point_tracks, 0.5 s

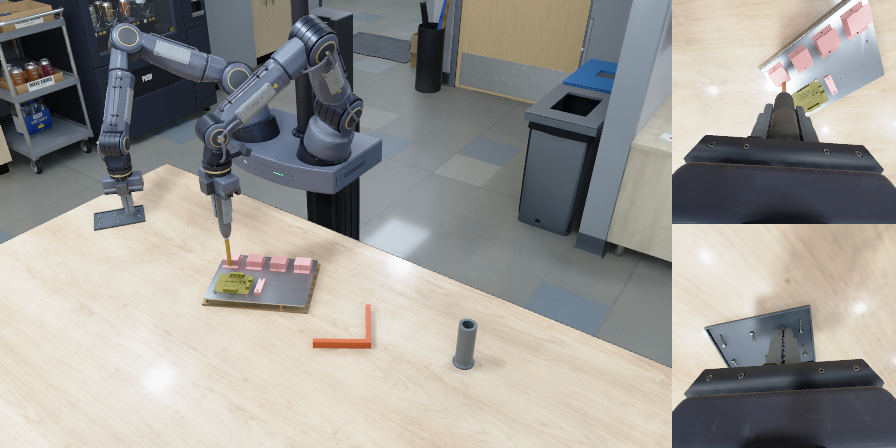R -630 -42 1906, 2 84 55, 98 -12 16, 2. L -280 -22 1546, 0 84 54, 68 40 -62, 31. Base. Camera 1007, -2 -84 -54
0: (120.6, 174.6, 1.840)
1: (124.9, 209.6, 1.904)
2: (132.3, 208.8, 1.908)
10: (217.0, 171.0, 1.481)
11: (227.9, 218.0, 1.530)
12: (216.2, 210.0, 1.562)
base: (0.000, 0.000, 0.000)

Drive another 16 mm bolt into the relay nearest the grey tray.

0: (119.8, 170.5, 1.828)
1: (125.8, 205.7, 1.893)
2: (132.7, 204.8, 1.896)
10: (217.7, 173.0, 1.483)
11: (224.9, 217.3, 1.543)
12: (220.3, 214.1, 1.555)
